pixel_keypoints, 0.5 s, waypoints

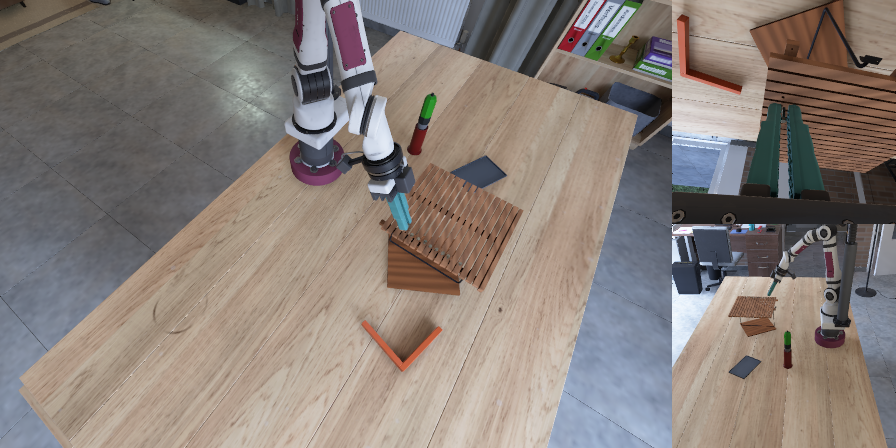R 140 -5 604, 38 65 65, 51 -74 44, 6. Camera 725, 0 -50 -87

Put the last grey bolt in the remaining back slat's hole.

R550433513563503514567493509
